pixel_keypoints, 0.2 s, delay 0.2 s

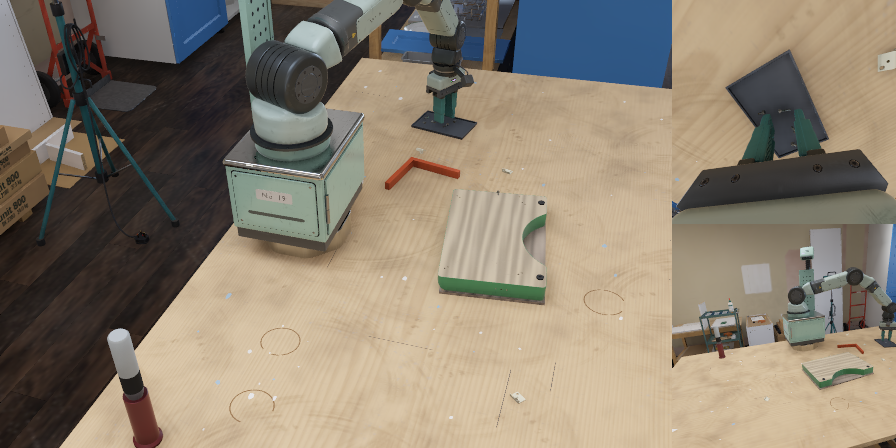R 286 -288 2012, 5 81 58, -76 41 -51, 30. Camera 1749, -5 -81 -58

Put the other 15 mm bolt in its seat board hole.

R611264495612319501607335490
